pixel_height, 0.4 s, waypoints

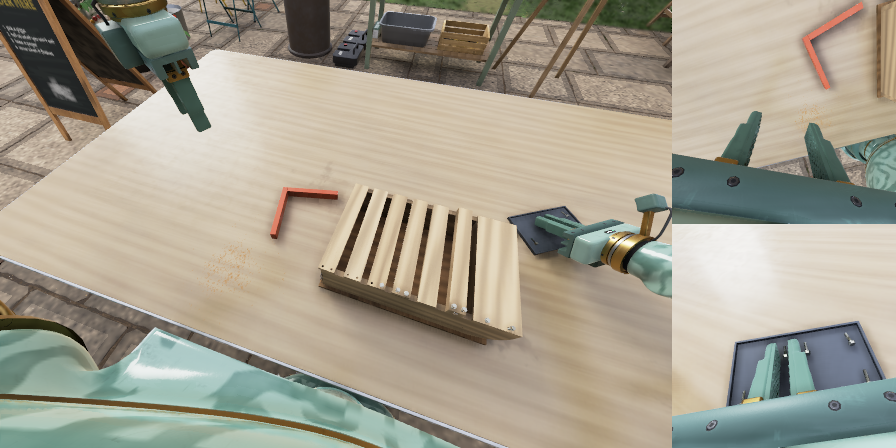R 458 442 295, -22 54 81, 96 0 26, 11. L -215 215 338, 0 100 -1, 67 -1 -74, 49. Base. Head 18 57. Camera 460, 0 84 55, 100 0 0

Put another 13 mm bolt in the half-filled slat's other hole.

R545220018499501500494 L192112245 B500501500
